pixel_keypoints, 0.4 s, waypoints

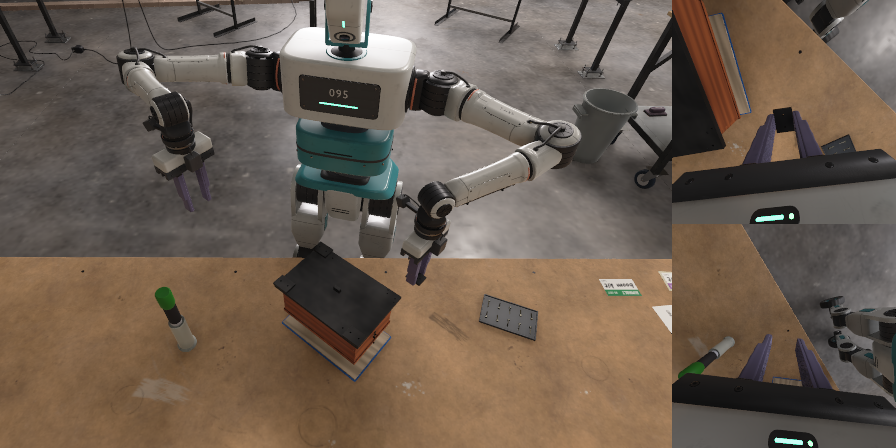R -348 -59 1055, -2 69 73, 64 -55 54, 42. L 202 128 1059, -2 69 73, 67 -53 52, 31. Base. Camera 1767, 2 -69 -72

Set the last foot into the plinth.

R350407500 L577523417571569417566577431
